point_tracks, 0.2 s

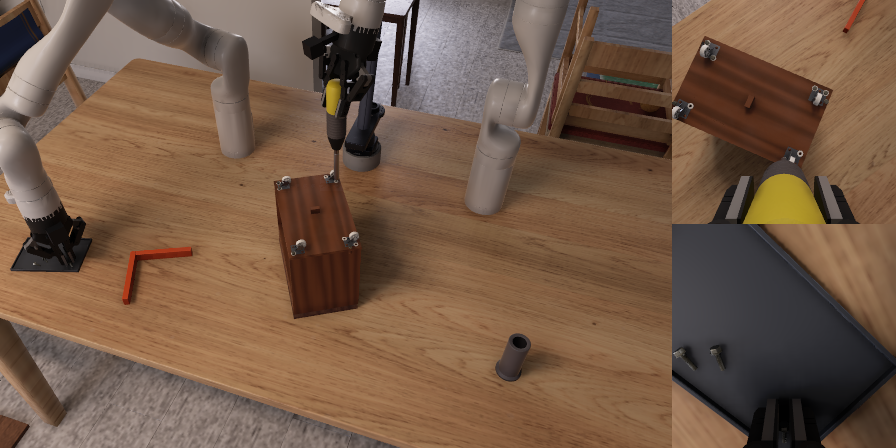R -588 66 1247, -1 70 71, 75 -47 46, 6. L 0 -224 1042, -26 79 56, -58 -59 57, 37. Camera 967, 1 -70 -71
0: (44.5, 214.2, 1.161)
1: (58.2, 256.6, 1.241)
2: (70.0, 250.6, 1.253)
10: (353.1, 34.9, 0.975)
11: (326.1, 92.0, 1.058)
12: (344.1, 106.7, 1.026)

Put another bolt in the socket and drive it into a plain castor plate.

0: (44.8, 214.5, 1.162)
1: (58.6, 256.7, 1.242)
2: (70.2, 250.8, 1.254)
10: (353.1, 34.2, 0.974)
11: (327.9, 92.8, 1.054)
12: (342.3, 104.5, 1.028)
